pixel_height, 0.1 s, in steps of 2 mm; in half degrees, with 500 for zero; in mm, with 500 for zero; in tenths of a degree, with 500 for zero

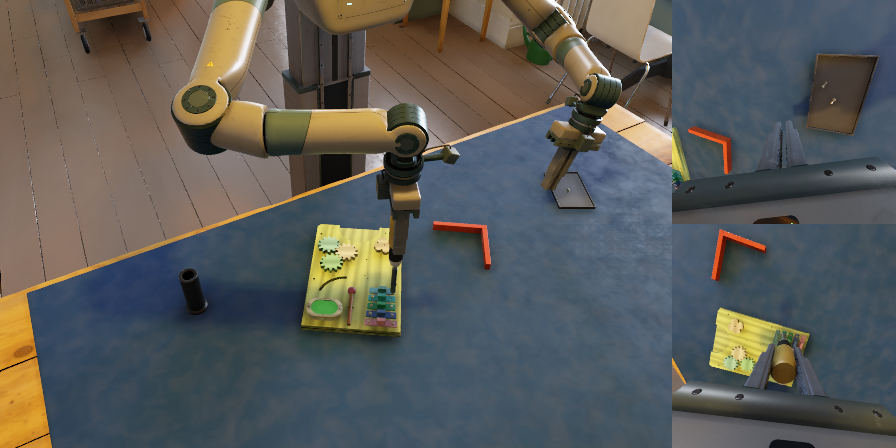R 119 774 756, 2 100 0, 5 0 -100, 34. L 545 909 1088, -24 96 -14, 94 26 20, 8. Base. Camera 1736, 0 69 72, 100 0 0

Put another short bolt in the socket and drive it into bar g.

R397241479500500500466 L562180411497534483501 B500500500
